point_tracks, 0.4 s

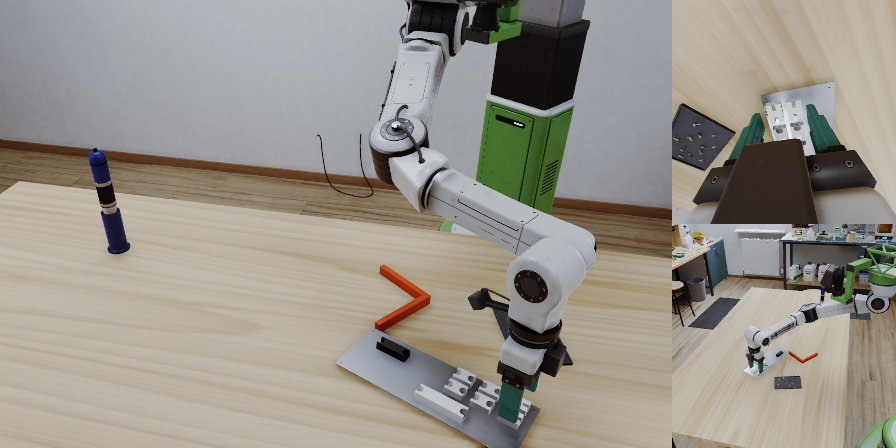R 271 256 865, 1 85 52, -60 42 -68, 62. Base. Camera 721, 0 -85 -53
0: (530.4, 334.3, 0.803)
1: (527.6, 378.5, 0.893)
2: (506.1, 412.9, 0.838)
base: (0.000, 0.000, 0.000)

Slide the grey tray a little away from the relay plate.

0: (535.4, 312.6, 0.781)
1: (532.0, 360.0, 0.872)
2: (510.3, 394.2, 0.817)
